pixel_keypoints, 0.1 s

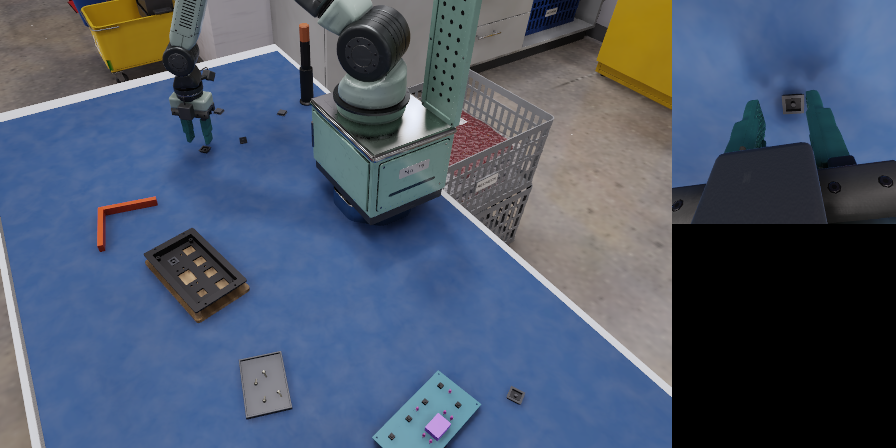R -353 -226 1370, 1 72 69, -98 -13 15, 39. Camera 1602, 0 -72 -69

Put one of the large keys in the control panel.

R356307517375371516355366517
